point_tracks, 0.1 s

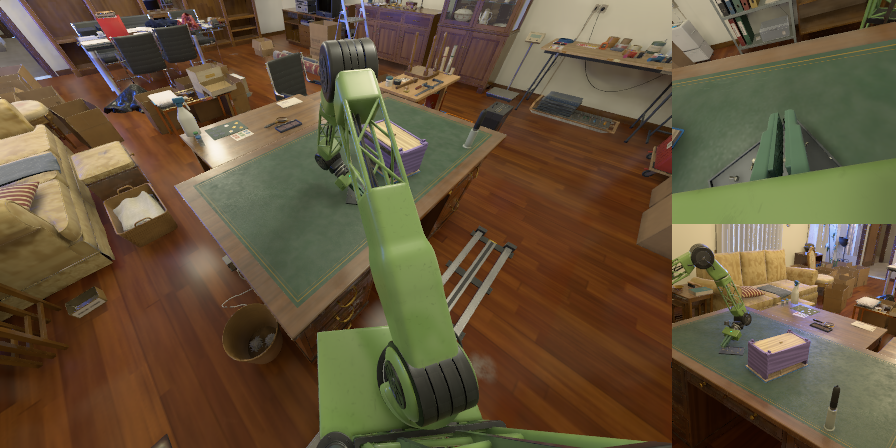R 129 -123 1011, 69 72 5, -60 61 -51, 6. Base. Head -5 50. Camera 737, 0 -64 -77
0: (345.4, 176.3, 1.004)
1: (365.2, 194.2, 1.018)
2: (362.1, 197.4, 1.004)
base: (0.000, 0.000, 0.000)
head: (-0.088, 0.874)

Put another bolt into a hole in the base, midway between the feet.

0: (348.5, 165.3, 0.978)
1: (366.6, 185.9, 0.995)
2: (364.1, 188.1, 0.985)
